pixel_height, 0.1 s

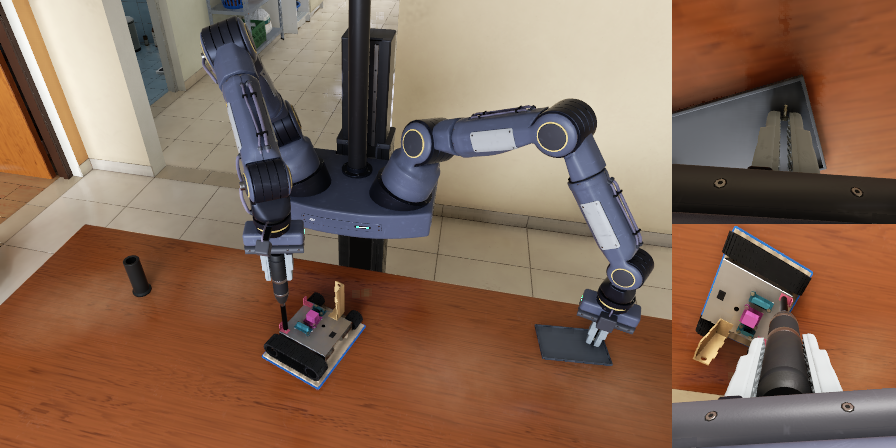R -125 684 699, 0 100 0, -100 0 -2, 32. L 576 900 696, 0 100 0, 87 0 -49, 6. Base. Camera 915, -1 62 78, 100 1 0

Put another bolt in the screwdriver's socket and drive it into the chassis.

R278272231500500500468 L593338015500500500494 B500500500
